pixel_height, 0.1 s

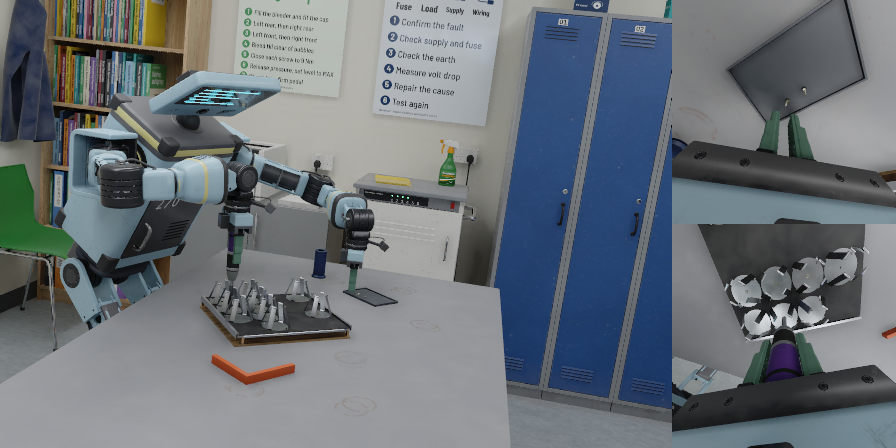R -211 478 1822, 1 100 0, 45 0 -90, 33. L 116 620 2157, 0 100 1, -5 1 -100, 13. Base. Camera 649, 2 20 98, 99 -11 0

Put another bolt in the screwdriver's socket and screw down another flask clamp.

R233256172500500501467 L351285029500499500500
